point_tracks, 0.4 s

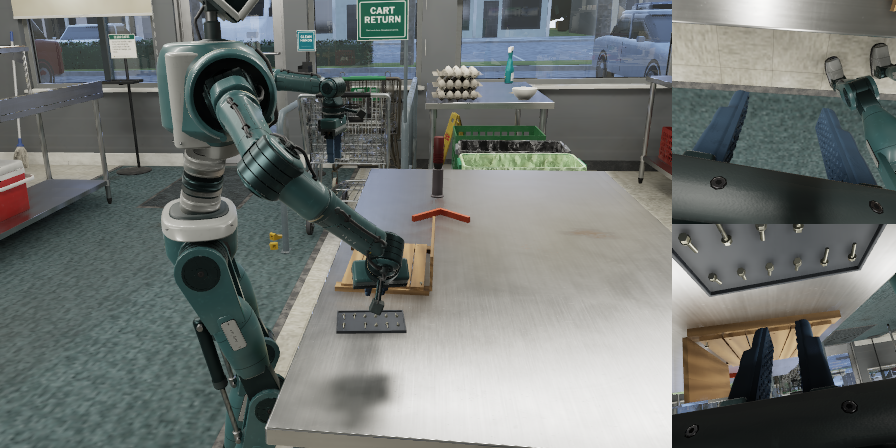R 85 143 1341, -5 43 90, -100 5 -8, 20. L -5 -207 1890, 2 95 31, -31 30 -90, 56. Base. Camera 631, -2 -95 -32
0: (380.2, 268.3, 1.232)
1: (383.0, 288.1, 1.342)
2: (364.8, 289.1, 1.339)
10: (332.5, 116.3, 1.852)
11: (329.5, 158.2, 1.855)
12: (337.1, 153.1, 1.924)
base: (0.000, 0.000, 0.000)

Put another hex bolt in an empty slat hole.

0: (363.4, 296.1, 1.213)
1: (374.7, 307.7, 1.325)
2: (353.7, 307.7, 1.327)
10: (332.6, 116.2, 1.852)
11: (329.5, 158.1, 1.855)
12: (337.2, 153.0, 1.924)
